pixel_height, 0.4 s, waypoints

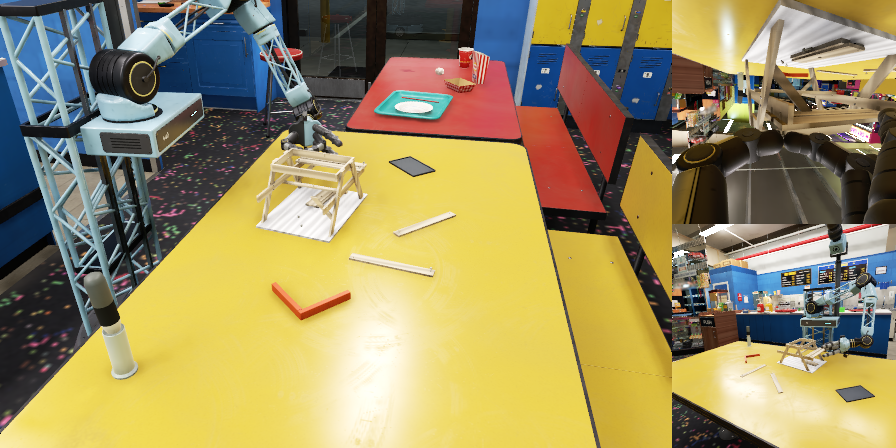R -107 606 1532, 0 16 -99, 100 0 0, 0, tips 0 -13 158, 30 111 168, 0 10 160, -30 110 168. Base. Camera 729, 0 49 87, 100 1 0

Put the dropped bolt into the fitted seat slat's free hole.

R303152121500500500500t500502499i500500500m500497499r500500500 B500500500
